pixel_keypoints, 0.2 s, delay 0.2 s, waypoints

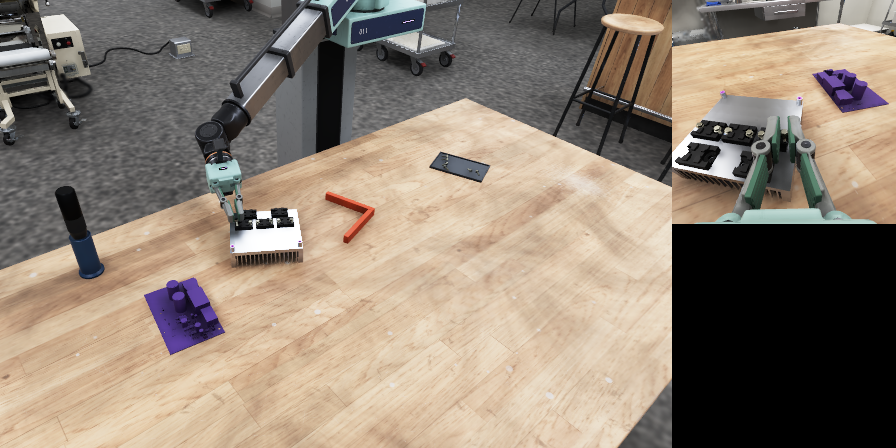R -217 -23 1085, 34 77 -54, -93 20 -30, 8. Base. Camera 723, 4 -79 -61

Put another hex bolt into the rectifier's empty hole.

R387421499403479497394481499 B500499500
